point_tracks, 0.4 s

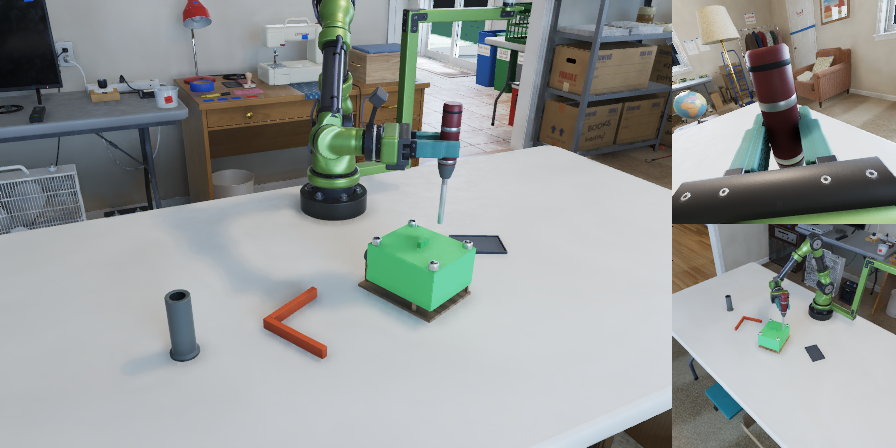R 203 -138 968, 99 5 -11, -12 44 -89, 34. Camera 581, 1 -90 -44
0: (382.3, 141.8, 0.981)
1: (449.7, 139.7, 0.992)
2: (451.7, 149.3, 0.944)

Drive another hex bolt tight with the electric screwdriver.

0: (408.7, 150.5, 0.946)
1: (479.4, 151.4, 0.942)
2: (480.7, 155.1, 0.924)
